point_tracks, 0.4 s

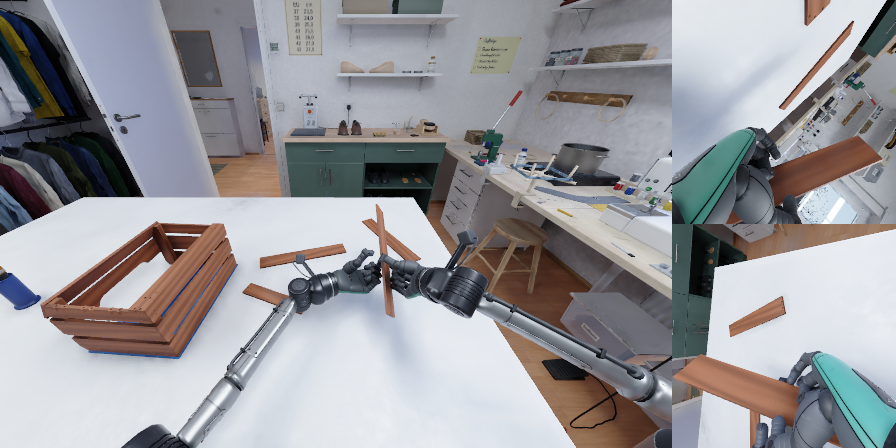R 122 96 568, -74 -25 63, 49 45 75, 28, tips 17 18 107, 16 76 108, 6 45 63, -10 43 56, -22 41 51. L 112 82 582, 77 -62 -13, -49 -46 -74, 32, tips 16 -15 108, 16 -79 109, 6 -44 74, -10 -40 66, -22 -39 59. Base. Head 0 23. Camera 1274, 0 -84 -54
0: (430.8, 280.1, 0.492)
1: (380.0, 257.6, 0.550)
2: (386.2, 263.7, 0.586)
3: (0.017, 0.018, 0.107)
4: (0.016, 0.076, 0.108)
5: (0.006, 0.045, 0.063)
6: (-0.010, 0.043, 0.056)
7: (-0.022, 0.041, 0.051)
10: (342.2, 281.6, 0.597)
11: (374.6, 250.8, 0.563)
12: (381.4, 257.8, 0.601)
13: (0.016, -0.015, 0.108)
14: (0.016, -0.079, 0.109)
15: (0.006, -0.044, 0.074)
16: (-0.010, -0.040, 0.066)
17: (-0.022, -0.039, 0.059)
base: (0.000, 0.000, 0.000)
head: (0.000, 0.400)

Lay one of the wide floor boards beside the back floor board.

0: (430.8, 280.1, 0.492)
1: (381.1, 258.6, 0.556)
2: (385.3, 262.7, 0.580)
3: (0.017, 0.024, 0.106)
4: (0.017, 0.070, 0.106)
5: (0.006, 0.045, 0.064)
7: (-0.021, 0.042, 0.051)
10: (347.7, 281.0, 0.591)
11: (380.7, 249.7, 0.557)
12: (387.2, 256.9, 0.595)
16: (-0.010, -0.040, 0.065)
17: (-0.021, -0.039, 0.059)
